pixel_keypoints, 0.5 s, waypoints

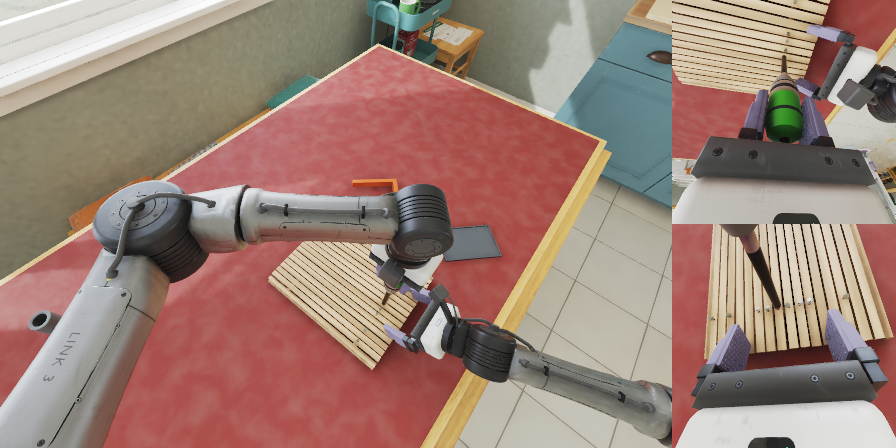R 149 192 628, -66 -17 73, 63 -66 42, 94. L 107 91 515, 0 54 84, 78 53 -34, 38. Base. Head 0 58. Camera 681, 0 -54 -84

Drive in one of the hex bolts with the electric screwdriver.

R621668501553662501581601501 L573527503570587506547564499 B500500500 E499500
